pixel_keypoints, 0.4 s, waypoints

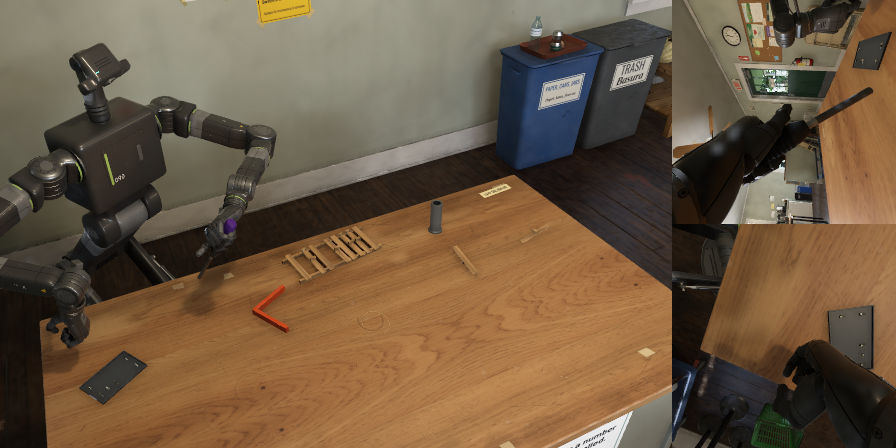R -741 296 1580, -80 52 29, 57 52 64, 4, tips 18 33 106, 18 61 108, 6 44 74, -10 40 66, -21 39 60. L -281 86 1549, 36 89 -29, 75 -8 66, 0, tips 64 -96 79, 21 -30 75, 5 -27 64, -11 -25 60, -29 -45 74. Base. Camera 2001, -5 -80 -59

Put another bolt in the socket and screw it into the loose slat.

R259651482227672494232678488t500500500i500500500m500500500r500500500l500500500 L378487500395547500389548500t500500501i500500497m500498498r500499497l500500500 B500500500
